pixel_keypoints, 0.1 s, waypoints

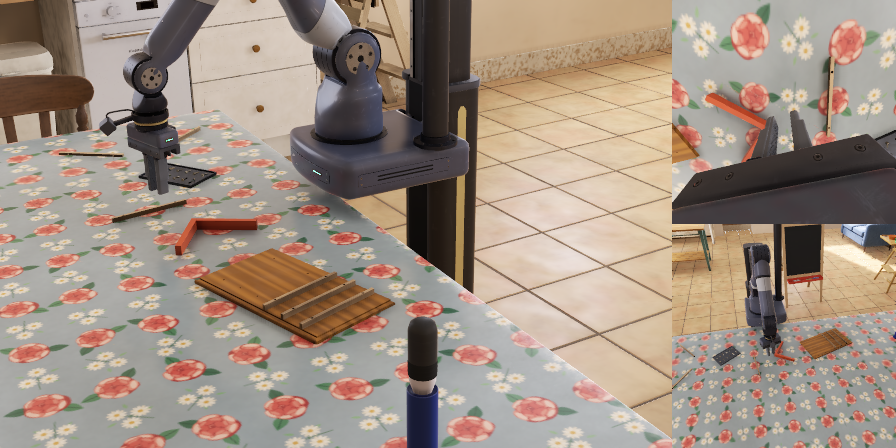R -347 -75 1925, 3 92 40, -69 -27 68, 21. Base. Camera 773, -3 -92 -40

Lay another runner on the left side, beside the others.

R314353511327443511315436511 B500499500
